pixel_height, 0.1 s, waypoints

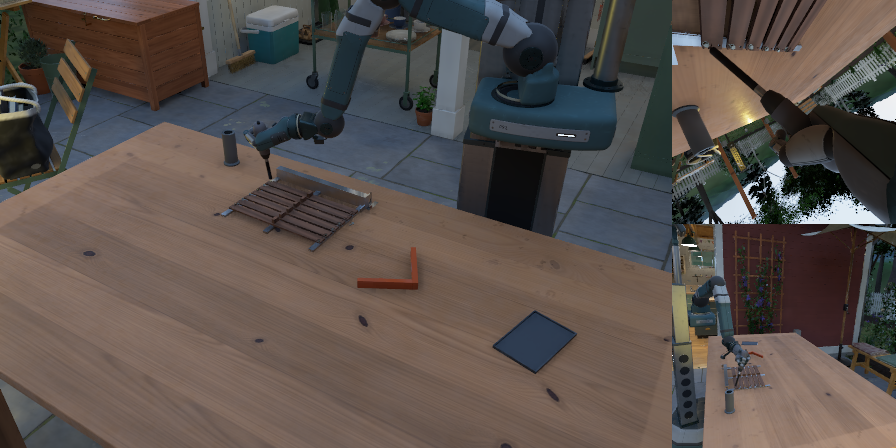R -241 703 1514, -70 -4 72, -67 38 -63, 0, tips 35 63 103, 20 37 68, 5 35 70. Base. Camera 880, -1 55 83, 100 1 0

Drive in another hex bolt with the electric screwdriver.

R250121179474511505500t500501499i501510491m501508485 B500500500
